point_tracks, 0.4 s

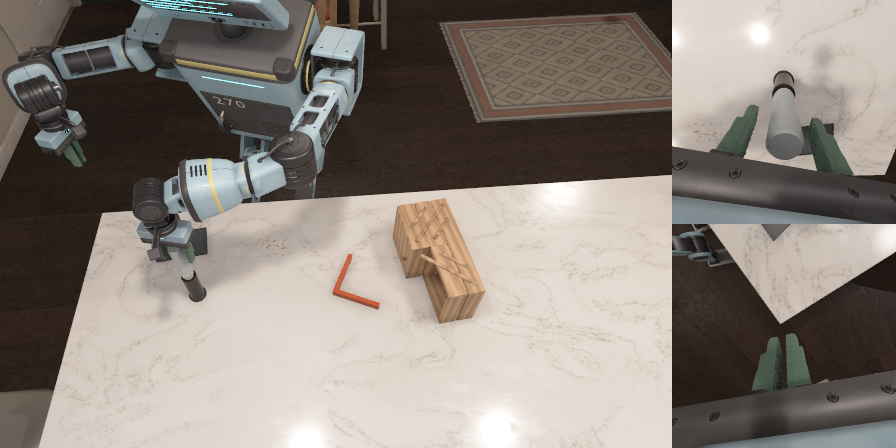R -668 -166 1231, 1 60 80, -27 77 -58, 7. L -383 76 1151, 0 60 80, -99 -13 10, 56. Base. Camera 1166, -1 -60 -80
0: (55.5, 123.3, 1.136)
1: (80.6, 155.3, 1.239)
2: (74.5, 162.6, 1.223)
10: (162.3, 224.8, 1.055)
11: (161.9, 252.4, 1.154)
12: (191.9, 256.7, 1.147)
base: (0.000, 0.000, 0.000)

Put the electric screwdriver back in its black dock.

0: (55.5, 123.4, 1.136)
1: (80.8, 155.2, 1.240)
2: (74.4, 162.9, 1.224)
10: (153.1, 206.7, 1.003)
11: (153.7, 237.2, 1.103)
12: (185.0, 241.5, 1.095)
